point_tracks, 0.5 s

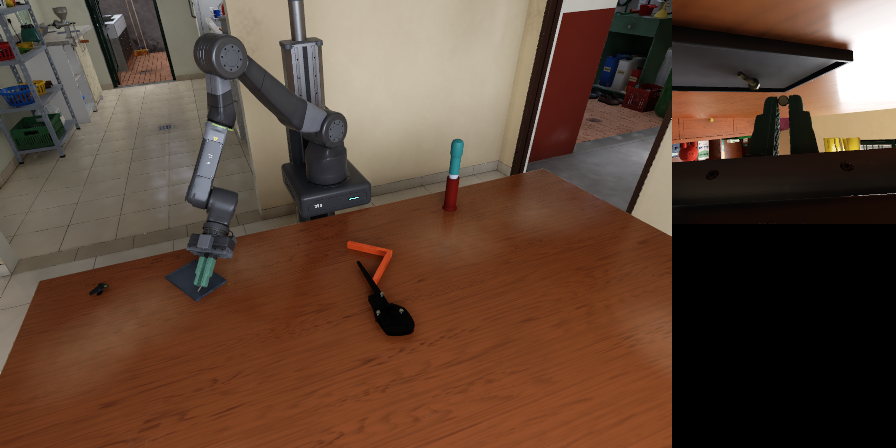R -345 147 1032, -15 92 -36, 98 8 -20, 8. Base. Camera 703, -4 -84 -55
0: (212.8, 236.8, 1.075)
1: (195.5, 279.8, 1.034)
2: (205.5, 281.0, 1.029)
base: (0.000, 0.000, 0.000)

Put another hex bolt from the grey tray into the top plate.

0: (220.5, 232.9, 1.049)
1: (217.1, 277.6, 1.000)
2: (225.3, 276.6, 1.001)
